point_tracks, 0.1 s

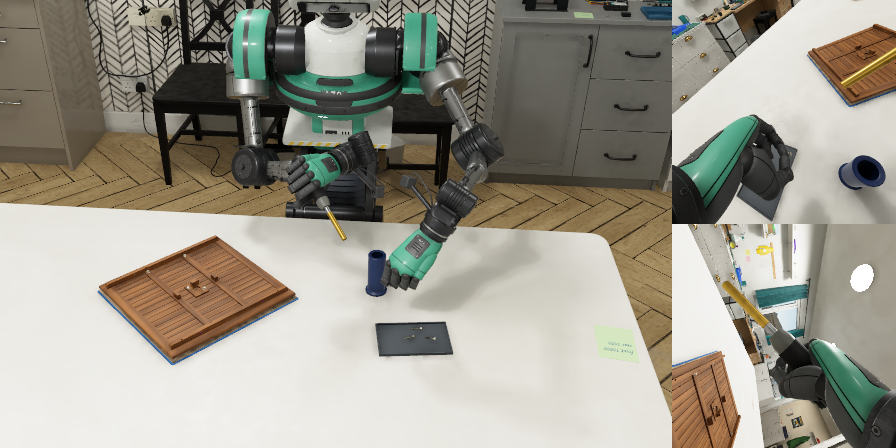R -105 -48 1602, -82 57 10, -14 -3 -99, 0, tips 36 65 102, 19 37 70, 6 35 70, -9 29 69, -21 28 68. L 122 116 1541, -13 62 77, 69 -50 52, 0, tips 18 -39 106, 19 -52 108, 7 -45 64, -10 -43 57, -22 -41 52. Base. Camera 1027, 0 -85 -53
0: (331.7, 167.6, 1.591)
1: (286.2, 200.6, 1.612)
2: (284.3, 200.1, 1.592)
3: (0.036, 0.065, 0.102)
4: (0.019, 0.037, 0.070)
5: (0.006, 0.035, 0.070)
6: (-0.009, 0.029, 0.069)
7: (-0.021, 0.028, 0.068)
10: (407.0, 244.6, 1.448)
11: (398.1, 277.5, 1.546)
12: (391.8, 282.9, 1.536)
13: (0.018, -0.039, 0.106)
14: (0.019, -0.052, 0.108)
15: (0.007, -0.045, 0.064)
16: (-0.010, -0.043, 0.057)
17: (-0.022, -0.041, 0.052)
base: (0.000, 0.000, 0.000)

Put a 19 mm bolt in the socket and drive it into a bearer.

0: (337.2, 179.4, 1.602)
1: (297.8, 219.4, 1.620)
2: (295.7, 218.5, 1.601)
3: (0.034, 0.071, 0.098)
4: (0.020, 0.045, 0.053)
5: (0.005, 0.044, 0.053)
6: (-0.011, 0.041, 0.047)
7: (-0.022, 0.041, 0.045)
10: (406.7, 243.9, 1.449)
11: (397.9, 276.9, 1.546)
12: (391.5, 282.3, 1.536)
13: (0.018, -0.042, 0.105)
14: (0.020, -0.047, 0.105)
16: (-0.010, -0.042, 0.056)
17: (-0.021, -0.040, 0.052)
